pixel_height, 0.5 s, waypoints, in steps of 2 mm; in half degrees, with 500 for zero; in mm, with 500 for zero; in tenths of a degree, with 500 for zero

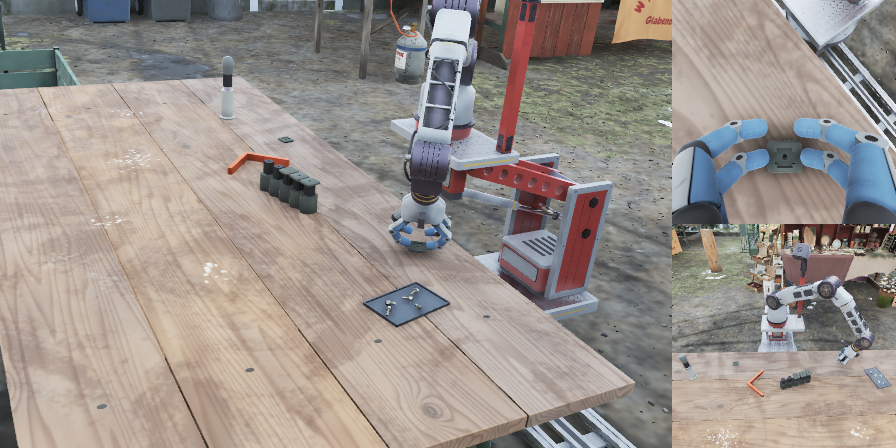R 244 764 1518, 6 91 40, 99 0 -16, 25, tips 18 -23 130, 18 18 129, -18 25 130, -18 -24 130. Base. Camera 1544, 3 44 90, 100 -7 0

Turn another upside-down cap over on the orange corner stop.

R394195426515559493499t500500500i500500500m500495499r500505498 B500500500
